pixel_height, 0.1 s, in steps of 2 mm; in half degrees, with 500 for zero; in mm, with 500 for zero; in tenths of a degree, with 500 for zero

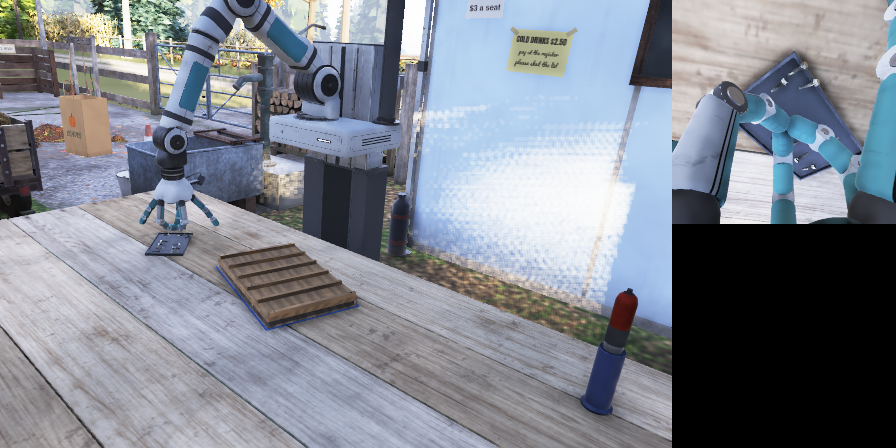R -418 499 1263, -1 100 5, 7 5 -100, 1, tips 0 -7 132, 102 -33 138, 7 6 134, -6 7 134, -102 -33 138. Base. Camera 1293, 2 34 94, 100 -5 0

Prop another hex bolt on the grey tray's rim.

R179227397498546500499t500501499i500500500m497499497r503498498l500500499 B500500500
